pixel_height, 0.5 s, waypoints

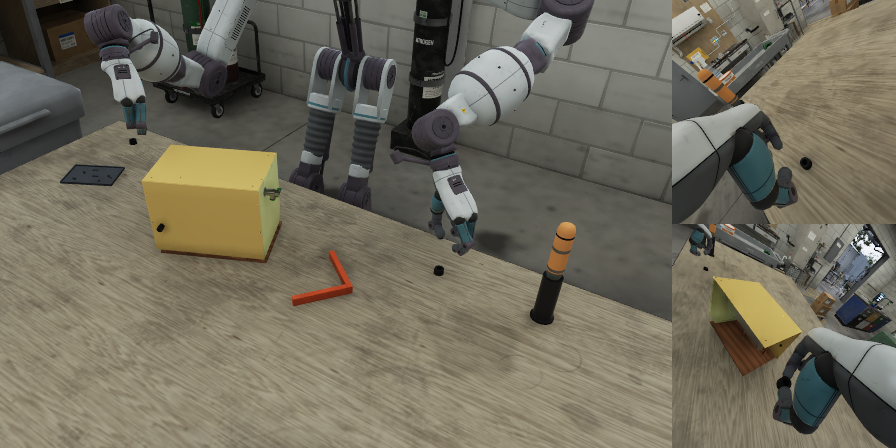R -473 644 1279, 0 100 0, 33 0 -94, 7, tips 24 37 133, 27 73 135, 9 56 78. L 252 788 1019, 0 100 0, -49 0 87, 20, tips 24 -30 133, 25 -87 135, 8 -54 93. Base. Camera 856, 0 58 81, 100 0 0

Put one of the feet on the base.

R140137238500494500493t500504498i501495498m500500500 L448243068500500500501t500500500i500500500m500500500 B500500500
